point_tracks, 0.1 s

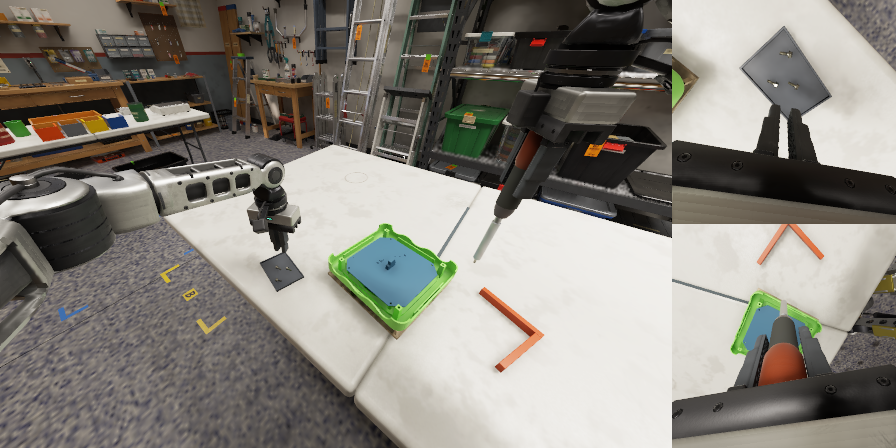R 262 -60 324, 0 78 62, -15 61 -78, 35. L -142 58 581, 0 79 61, -96 -16 22, 11. Base. Head -6 38. Camera 476, 0 -79 -62
0: (571.0, 84.1, 0.249)
1: (508.3, 172.9, 0.345)
2: (526.4, 190.7, 0.302)
10: (271.9, 206.6, 0.507)
11: (274.7, 244.2, 0.584)
12: (285.5, 246.4, 0.578)
base: (0.000, 0.000, 0.000)
head: (-0.104, 0.664)

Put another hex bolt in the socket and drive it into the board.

0: (569.5, 84.4, 0.251)
1: (512.4, 177.7, 0.333)
2: (519.1, 184.3, 0.317)
10: (271.8, 206.1, 0.506)
11: (274.7, 243.7, 0.584)
12: (285.4, 246.0, 0.577)
head: (-0.105, 0.664)
